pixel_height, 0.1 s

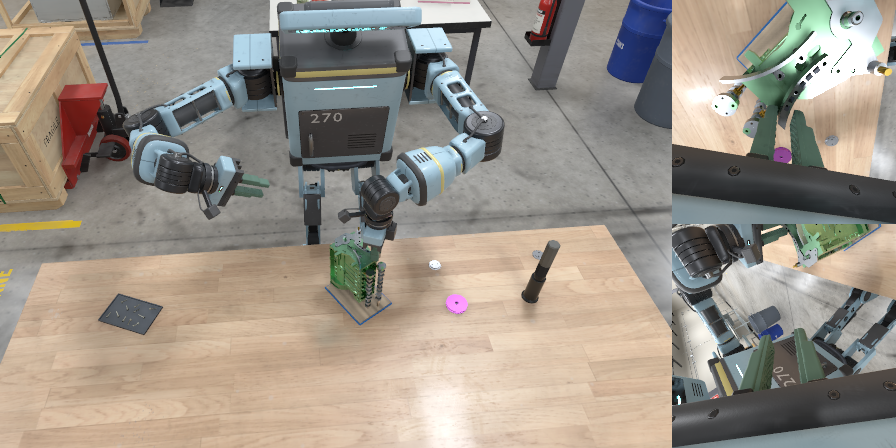R -182 792 881, 79 51 34, -52 85 -8, 24. L 100 994 851, 1 100 0, 31 -1 95, 16. Base. Camera 1191, 0 72 69, 100 0 0

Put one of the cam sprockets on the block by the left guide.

R260187398500500500500 L375252197500500500507 B500500500
